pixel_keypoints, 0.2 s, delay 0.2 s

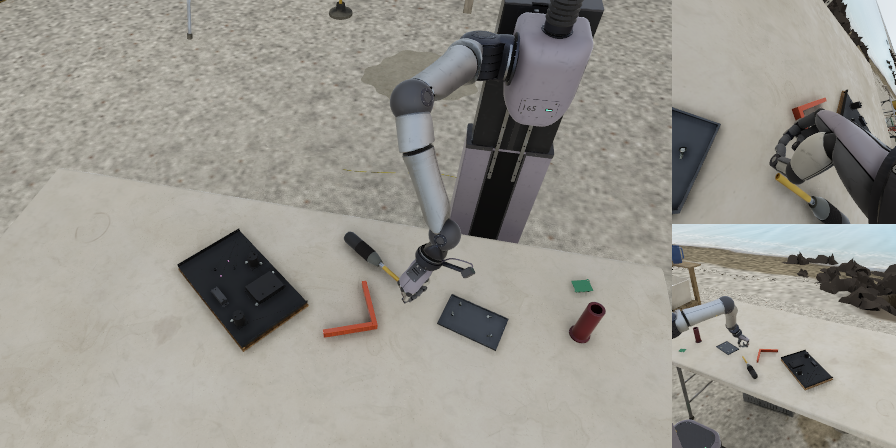R 193 174 1263, 16 51 84, -82 55 -18, 0, tips 15 34 90, 16 45 91, 5 37 57, -8 34 51. Base. Camera 1125, -1 -65 -76

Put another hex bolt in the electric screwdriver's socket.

R566574503571598506566606505t500501500i500498499m500500500r500500500 B500500500
